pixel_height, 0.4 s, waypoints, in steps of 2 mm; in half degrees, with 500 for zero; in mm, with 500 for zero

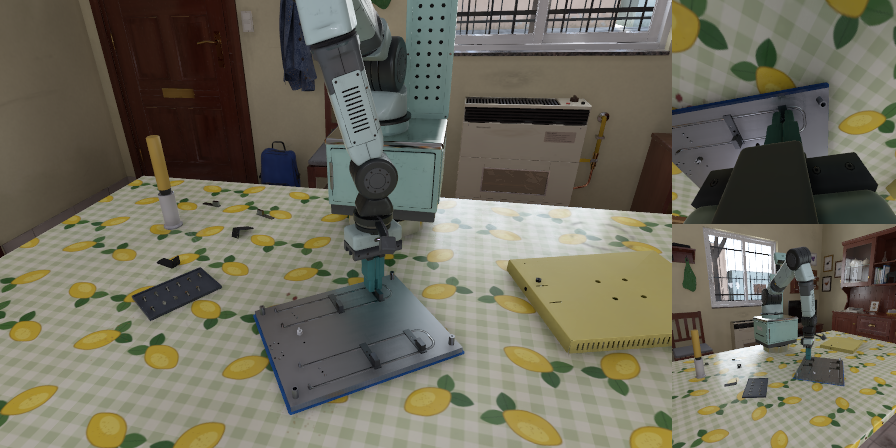R 53 492 693, 0 100 0, 93 0 38, 5. Camera 1282, -2 46 89, 100 4 0

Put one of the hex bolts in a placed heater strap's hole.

R372282395500500500515
